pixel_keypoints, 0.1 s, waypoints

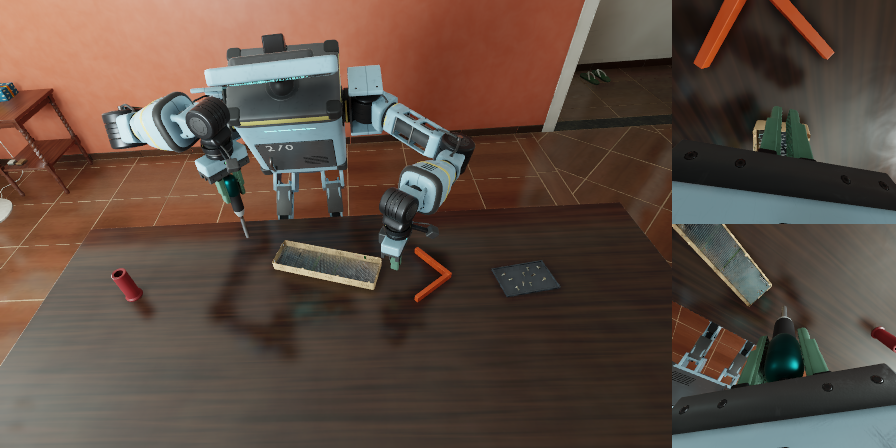R -256 -76 962, 8 72 69, -69 54 -48, 34. L 163 105 1039, 8 71 70, -43 65 -62, 8. Base. Camera 887, -8 -72 -69

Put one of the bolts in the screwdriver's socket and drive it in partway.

R425381507439435505431448507 L580517491577571487576555495 B500500500
